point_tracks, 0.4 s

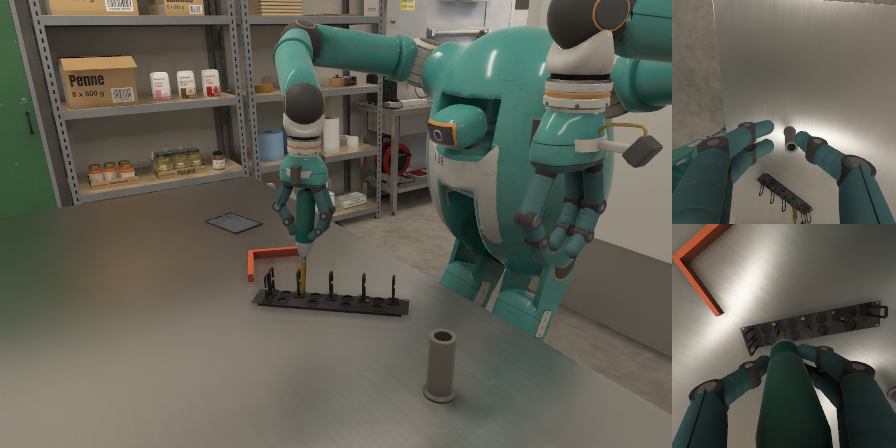R -61 10 927, -3 93 36, 95 14 -29, 26, tips 0 -22 144, 12 22 146, -12 21 147. L 240 22 538, 2 93 36, -85 20 -48, 22, tips 0 20 145, 12 -19 147, -12 -18 146. Base. Camera 1259, -2 -93 -36
0: (302.8, 166.9, 0.883)
1: (291.6, 226.6, 0.934)
2: (313.9, 230.1, 0.921)
3: (0.000, -0.022, 0.144)
4: (0.012, 0.022, 0.146)
5: (-0.012, 0.021, 0.147)
10: (569.2, 134.5, 0.494)
11: (540.0, 247.4, 0.527)
12: (564.2, 239.0, 0.548)
13: (0.000, 0.020, 0.145)
14: (0.012, -0.019, 0.147)
15: (-0.012, -0.018, 0.146)
base: (0.000, 0.000, 0.000)

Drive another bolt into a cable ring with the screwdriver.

0: (303.1, 168.5, 0.884)
1: (295.3, 228.6, 0.932)
2: (310.5, 231.0, 0.923)
3: (0.000, 0.004, 0.132)
4: (0.012, -0.001, 0.137)
5: (-0.012, 0.000, 0.139)
10: (569.5, 134.0, 0.494)
11: (540.1, 247.0, 0.527)
12: (564.4, 238.6, 0.548)
13: (0.000, 0.019, 0.145)
15: (-0.012, -0.019, 0.146)
